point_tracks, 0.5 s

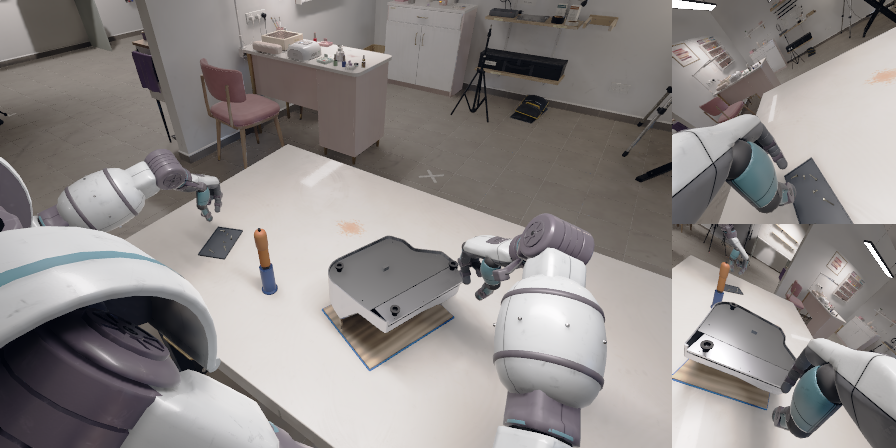R 309 137 870, 2 76 65, -36 -60 71, 12, tips 21 35 153, 23 82 155, 8 54 91. L -395 -39 1249, 2 78 63, -27 61 -74, 13, tips 21 -35 153, 23 -82 155, 8 -54 92. Base. Camera 884, -1 -78 -63
0: (485.7, 245.4, 0.792)
1: (477.7, 289.3, 0.859)
2: (468.9, 279.1, 0.882)
3: (0.021, 0.035, 0.153)
4: (0.023, 0.082, 0.155)
5: (0.008, 0.054, 0.091)
10: (203.1, 179.0, 1.174)
11: (209.1, 213.7, 1.237)
12: (214.3, 207.7, 1.262)
13: (0.021, -0.035, 0.153)
14: (0.023, -0.082, 0.155)
15: (0.008, -0.054, 0.092)
base: (0.000, 0.000, 0.000)

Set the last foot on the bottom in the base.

0: (505.4, 300.6, 0.733)
1: (494.1, 343.8, 0.799)
2: (486.0, 329.6, 0.824)
3: (0.021, 0.034, 0.153)
4: (0.023, 0.083, 0.155)
5: (0.008, 0.055, 0.093)
13: (0.021, -0.034, 0.153)
15: (0.008, -0.054, 0.093)
